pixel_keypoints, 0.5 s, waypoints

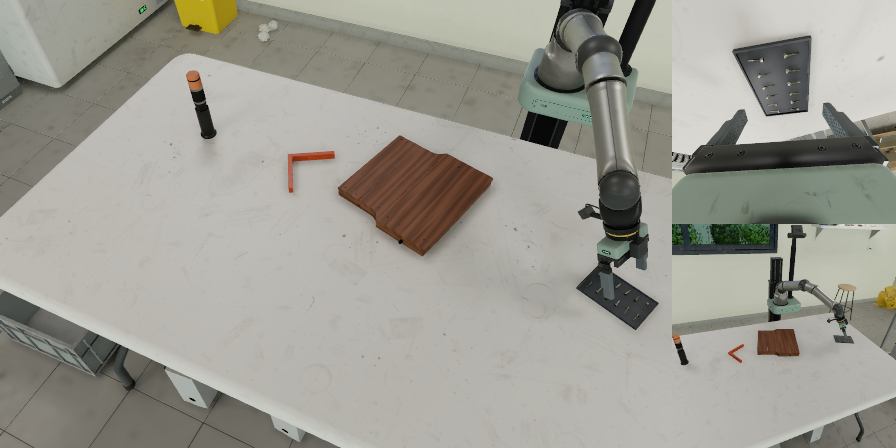R 635 119 1205, 30 83 46, 79 -49 37, 110. Base. Camera 1849, -3 -63 -77

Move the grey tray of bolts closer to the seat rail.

R775537528765626524796577527
